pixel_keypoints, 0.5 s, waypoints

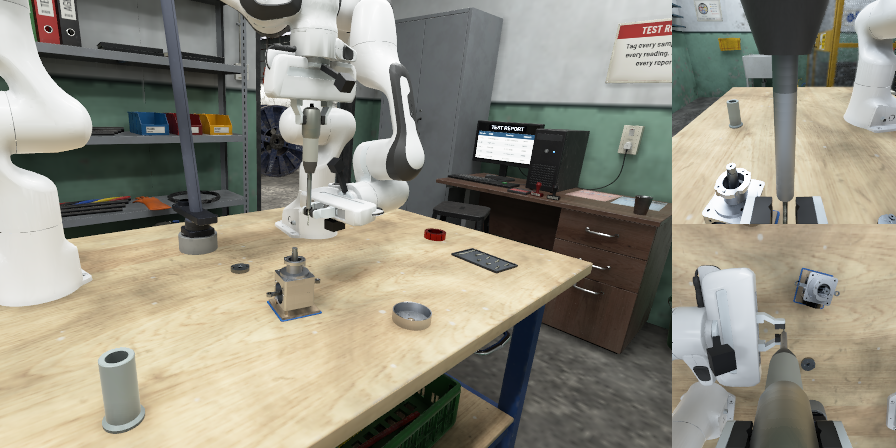R -48 -209 782, -5 96 28, -75 15 -64, 38. L -50 -26 844, -75 20 -62, -66 -24 71, 14. Camera 389, 5 -96 -28

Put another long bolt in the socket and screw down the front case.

R470266424472370413463370443 L564443566528479591538483593
